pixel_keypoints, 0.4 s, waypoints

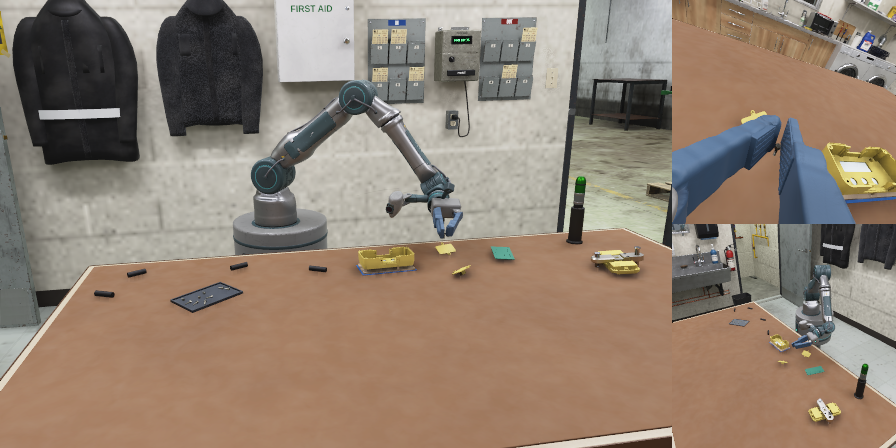R 302 22 1530, -6 56 -83, -100 -4 5, 6. Base. Camera 550, -2 -96 -28

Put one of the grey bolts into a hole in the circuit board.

R634472528654503532647504528
